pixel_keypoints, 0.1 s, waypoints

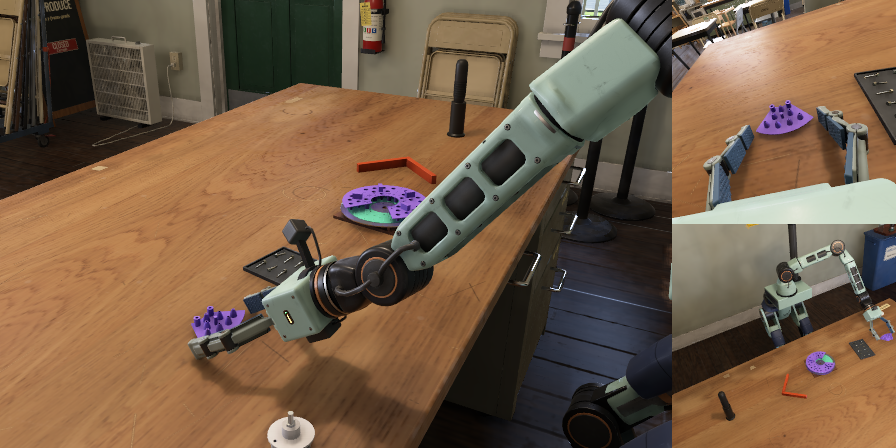R -145 135 865, -75 30 59, 48 -38 79, 108. Base. Camera 509, 1 -91 -42

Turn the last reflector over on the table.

R455615500366680507417617493 B500500500
